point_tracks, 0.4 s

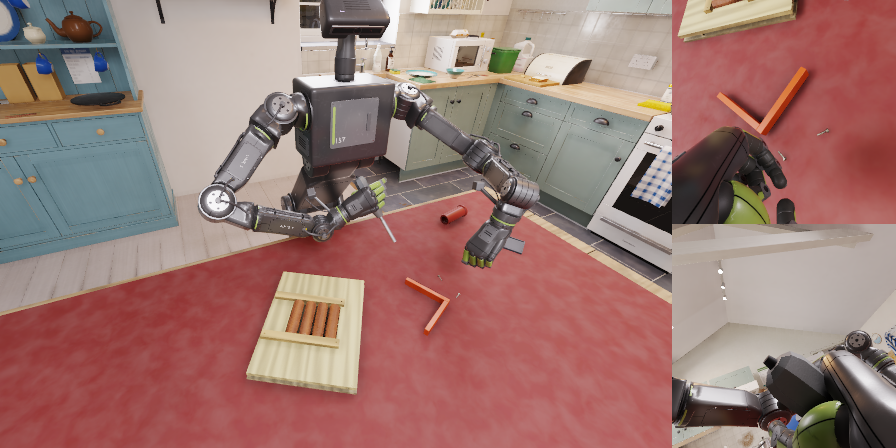R 130 -122 948, 65 -51 57, 54 -22 -81, 0, tips 16 41 122, 17 68 124, 6 43 77, -10 38 74, -22 36 71. L 397 99 875, 29 62 73, 81 -57 16, 3, tips 17 -34 106, 19 -60 108, 6 -44 74, -10 -40 66, -21 -39 59. Base. Camera 681, 3 -81 -58
0: (353.7, 201.2, 0.880)
1: (375.8, 183.5, 0.956)
2: (380.1, 181.4, 0.940)
3: (0.016, 0.041, 0.122)
4: (0.017, 0.068, 0.124)
5: (0.006, 0.043, 0.077)
6: (-0.010, 0.038, 0.074)
7: (-0.022, 0.036, 0.071)
10: (479.1, 232.7, 0.788)
11: (480.2, 256.2, 0.877)
12: (474.3, 260.9, 0.874)
13: (0.017, -0.034, 0.106)
14: (0.019, -0.060, 0.108)
15: (0.006, -0.044, 0.074)
16: (-0.010, -0.040, 0.066)
17: (-0.021, -0.039, 0.059)
base: (0.000, 0.000, 0.000)

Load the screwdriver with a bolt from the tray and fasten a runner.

0: (354.1, 194.4, 0.884)
1: (369.5, 181.7, 0.980)
2: (374.4, 178.8, 0.966)
3: (0.016, 0.044, 0.121)
4: (0.016, 0.068, 0.124)
5: (0.006, 0.042, 0.073)
6: (-0.010, 0.041, 0.065)
7: (-0.021, 0.039, 0.060)
10: (475.0, 231.5, 0.828)
11: (488.6, 253.5, 0.900)
12: (482.3, 258.4, 0.901)
13: (0.017, -0.035, 0.106)
15: (0.006, -0.044, 0.073)
